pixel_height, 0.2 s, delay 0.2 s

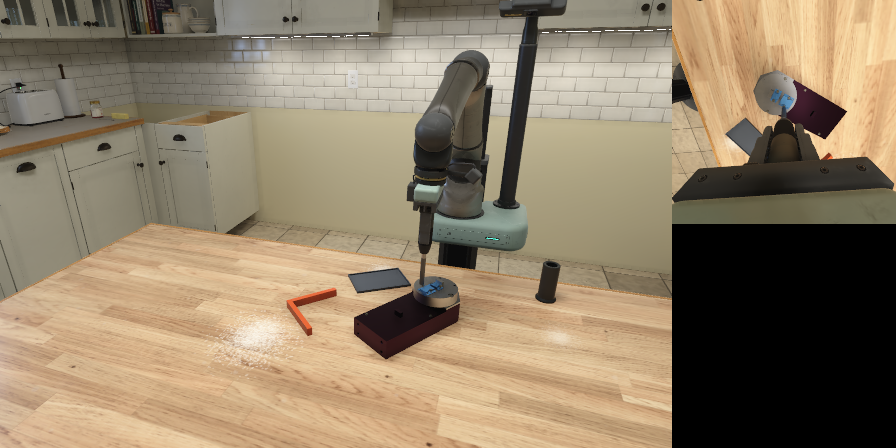R 190 397 889, -1 100 0, -34 -1 -94, 30. Base. Camera 608, -1 38 92, 100 2 0

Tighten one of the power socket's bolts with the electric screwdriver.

R426235209500500500470 B500500500
